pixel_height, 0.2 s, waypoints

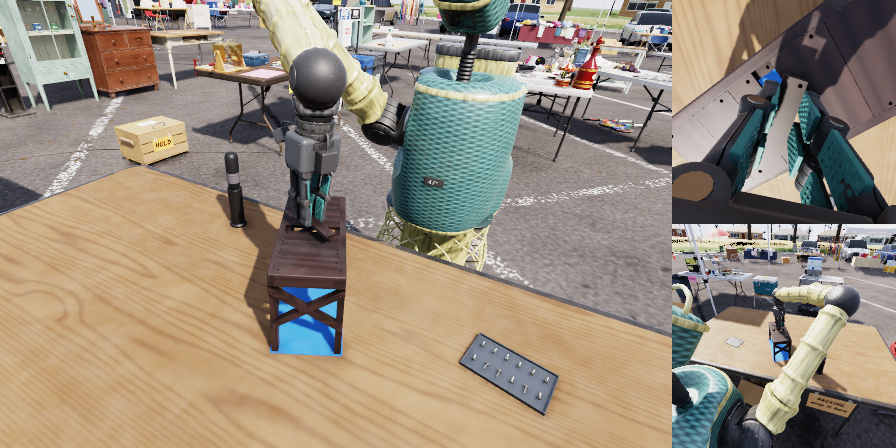R -35 335 585, -6 100 0, 79 4 61, 19. Base. Camera 564, 3 53 85, 100 -5 0

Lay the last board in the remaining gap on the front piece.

R306209230502465500481
